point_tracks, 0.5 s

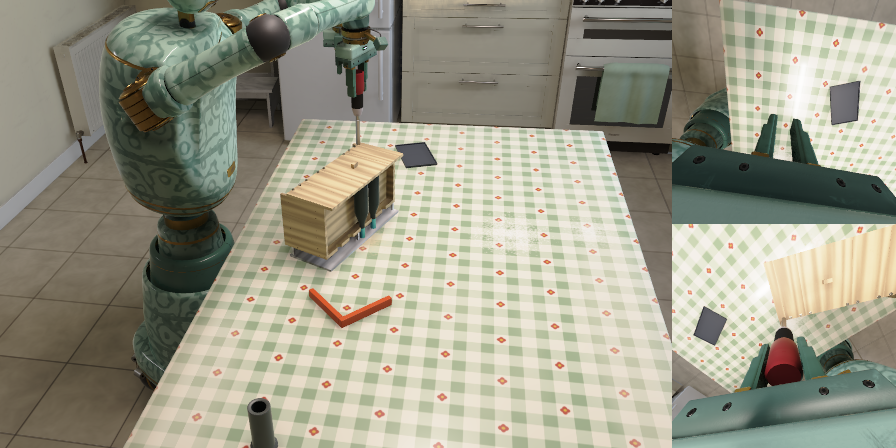R 52 -333 1700, 4 84 54, -58 46 -67, 36. L 26 -454 2034, 4 84 53, 96 13 -26, 20. Base. Camera 1723, -4 -84 -54
0: (355.1, 40.0, 1.634)
1: (362.3, 84.1, 1.718)
2: (349.7, 91.6, 1.681)
10: (342.4, 28.4, 1.970)
11: (350.1, 69.4, 2.029)
12: (337.2, 68.5, 2.039)
base: (0.000, 0.000, 0.000)

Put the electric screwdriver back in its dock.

0: (354.7, 27.4, 1.618)
1: (360.8, 73.3, 1.698)
2: (350.3, 79.3, 1.667)
10: (342.5, 28.4, 1.970)
11: (350.2, 69.4, 2.029)
12: (337.3, 68.5, 2.039)
